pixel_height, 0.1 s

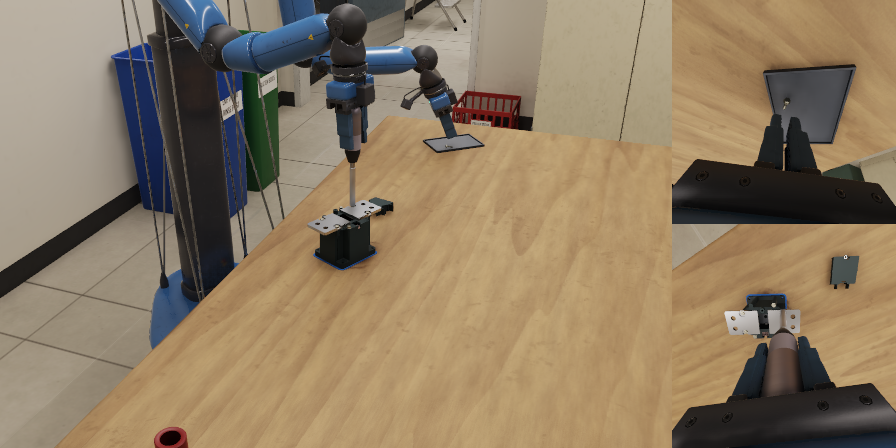R 27 500 1329, 5 100 -3, 61 -1 79, 35. L 309 689 1876, 38 93 1, -3 0 100, 10. Base. Camera 737, -1 46 89, 100 2 0

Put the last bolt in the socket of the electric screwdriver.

R352131253500500500492 L449131049500500500501 B500500500
